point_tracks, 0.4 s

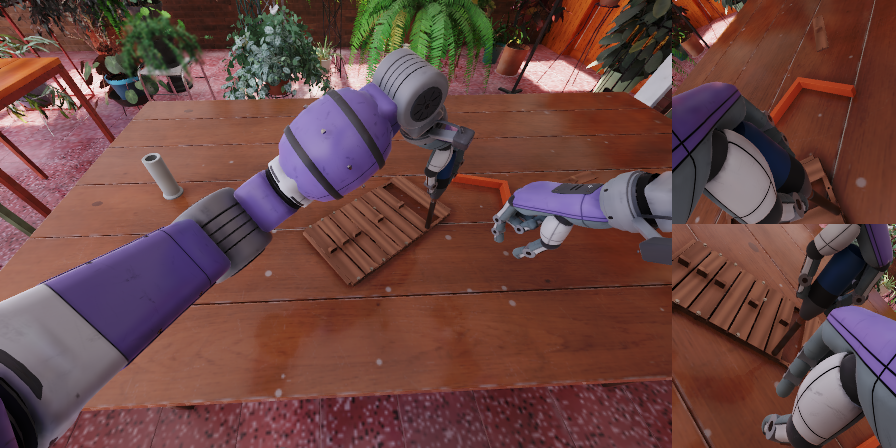R 276 30 419, 0 64 77, -53 -65 54, 9, tips 15 30 124, 15 64 125, 7 44 74, -10 40 66. L 191 -77 494, 8 68 73, -74 53 -41, 27, tips 16 -27 124, 21 -69 125, 4 -69 124, -12 -66 122. Base. Head 13 50. Camera 474, 0 -64 -77
0: (558.9, 185.5, 0.326)
1: (517.7, 248.6, 0.411)
2: (501.4, 235.8, 0.427)
3: (0.015, 0.030, 0.124)
4: (0.015, 0.064, 0.125)
5: (0.007, 0.044, 0.074)
6: (-0.010, 0.040, 0.066)
10: (452.6, 119.9, 0.407)
11: (429.6, 187.8, 0.485)
12: (444.3, 176.0, 0.504)
13: (0.016, -0.027, 0.124)
14: (0.021, -0.069, 0.125)
15: (0.004, -0.069, 0.124)
16: (-0.012, -0.066, 0.122)
base: (0.000, 0.000, 0.000)
head: (0.225, 0.874)

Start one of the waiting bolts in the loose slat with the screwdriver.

0: (558.8, 185.5, 0.327)
1: (517.7, 248.5, 0.411)
2: (501.5, 235.9, 0.427)
4: (0.015, 0.063, 0.125)
6: (-0.010, 0.041, 0.066)
10: (404.0, 123.1, 0.436)
11: (410.4, 186.3, 0.505)
12: (420.8, 176.7, 0.515)
13: (0.017, -0.055, 0.114)
14: (0.020, -0.053, 0.120)
15: (0.005, -0.060, 0.120)
head: (0.223, 0.874)
